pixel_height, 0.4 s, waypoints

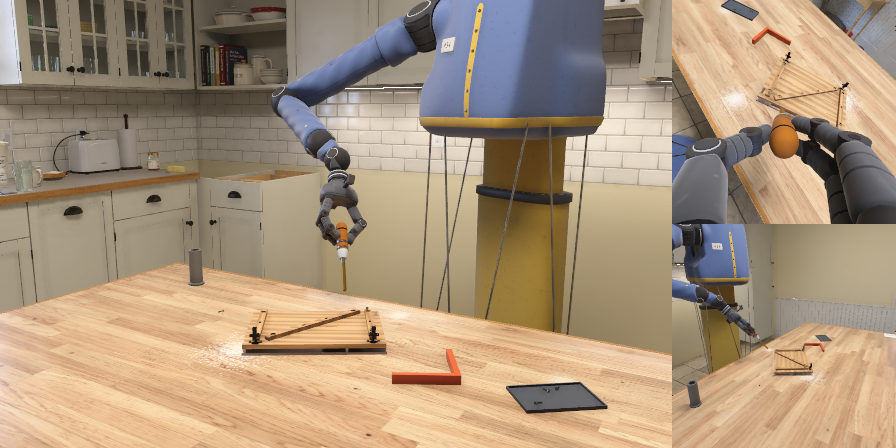R 12 339 1590, 3 72 -70, -92 -24 -29, 18, tips 0 -25 175, 15 18 177, -15 12 176. Base. Camera 523, 0 19 98, 100 0 0

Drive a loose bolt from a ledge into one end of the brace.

R358241167485527470485t500520492i500479491m500493497 B500500500
